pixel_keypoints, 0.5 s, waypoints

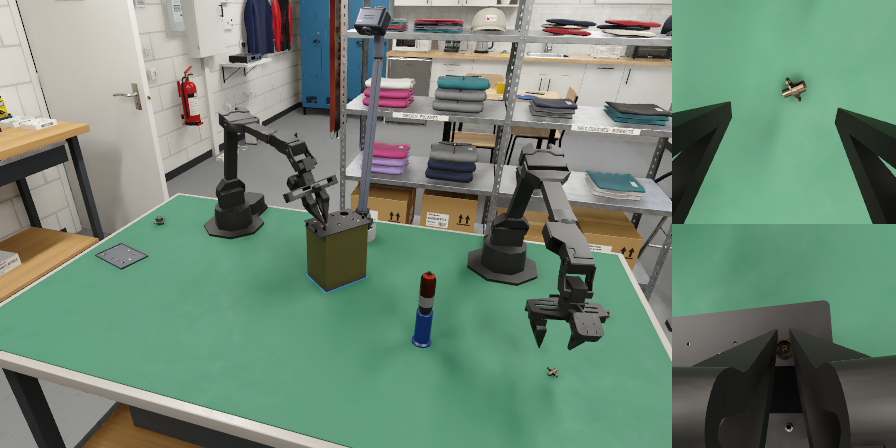R -35 -12 1191, 35 93 12, -84 37 -40, 7. L 475 262 955, 0 90 44, 100 4 -8, 62. Camera 1507, 0 -89 -45

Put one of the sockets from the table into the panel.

R470432501489491500484495502 L729611500736680500697676501
